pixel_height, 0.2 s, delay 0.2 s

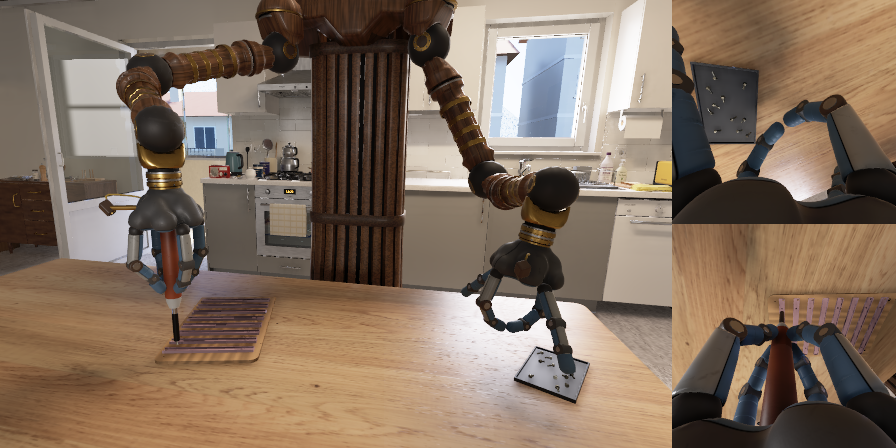R -307 255 689, 1 100 1, 69 -1 73, 22, tips 0 -25 178, 19 0 178, 0 17 178, -22 -1 178. L 332 347 682, -22 98 -1, -95 -21 -22, 5, tips 0 13 163, 146 0 158, 0 -13 163, -146 0 158. Base. Camera 408, 0 20 98, 100 -1 0

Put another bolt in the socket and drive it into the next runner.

R173280154500500500485t496529482i460499469m502461469r539495473 L531337051504469489499t500499500i501500500m500500500r499500500 B500500500
